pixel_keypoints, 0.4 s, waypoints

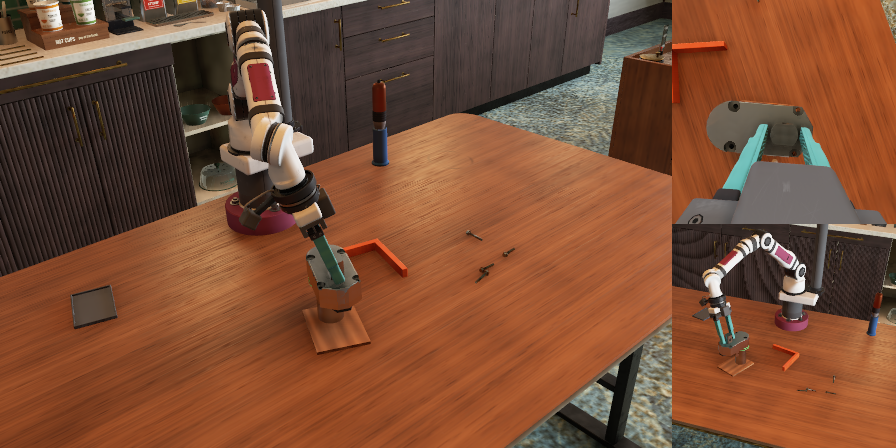R -4 71 1073, 36 77 53, 25 47 -85, 41. Camera 737, -5 -87 -49

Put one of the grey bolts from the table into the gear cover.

R458438475
